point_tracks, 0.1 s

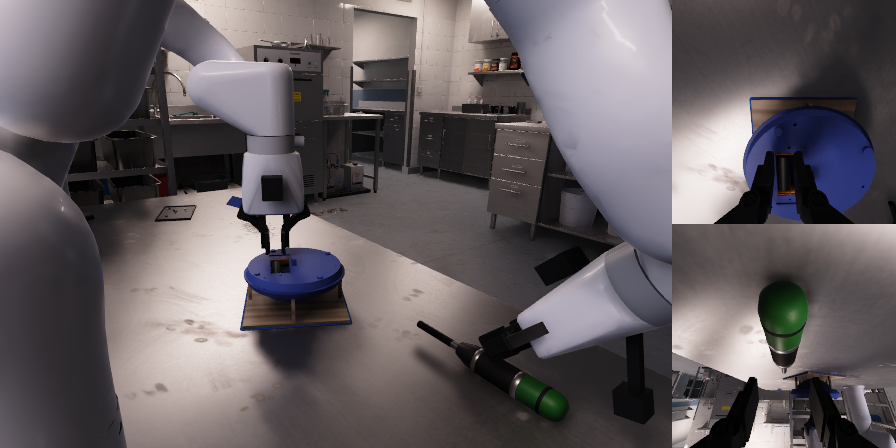R 210 131 477, -39 51 77, -83 17 -54, 52. L -105 25 703, -1 95 32, 99 -3 13, 20. Camera 343, 1 -95 -30
0: (606.8, 297.0, 0.385)
1: (531.7, 325.6, 0.496)
2: (495.2, 344.9, 0.458)
10: (271.4, 168.5, 0.664)
11: (285.9, 236.9, 0.705)
12: (262.5, 237.7, 0.700)

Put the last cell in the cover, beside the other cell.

0: (607.0, 297.2, 0.385)
1: (531.8, 325.6, 0.496)
2: (495.2, 344.9, 0.458)
10: (271.0, 160.5, 0.660)
11: (285.6, 229.8, 0.701)
12: (262.1, 230.6, 0.696)
